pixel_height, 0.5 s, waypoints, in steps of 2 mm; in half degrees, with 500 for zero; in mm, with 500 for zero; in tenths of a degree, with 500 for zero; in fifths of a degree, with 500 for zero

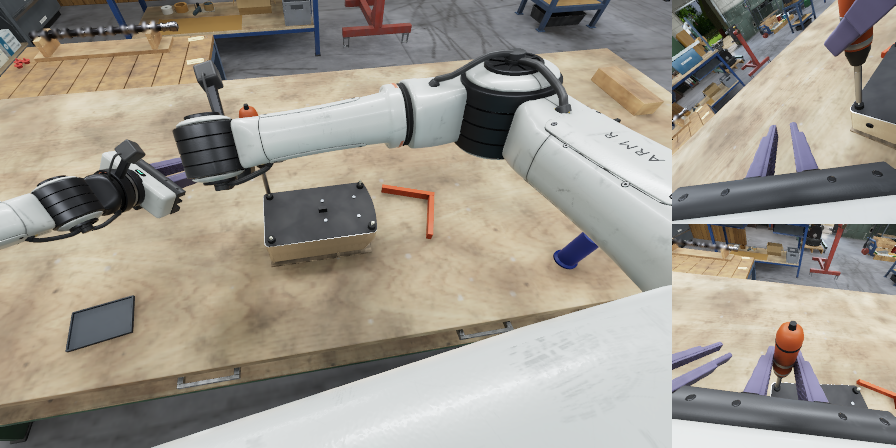R -147 376 449, -6 62 78, 100 1 7, 32. L -288 452 469, 29 51 81, 81 32 -49, 22. Base. Head -16 55. Camera 1357, 0 82 58, 100 0 0

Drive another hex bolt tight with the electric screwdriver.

R256143491500500500468 L199166453 B500500500 E500500
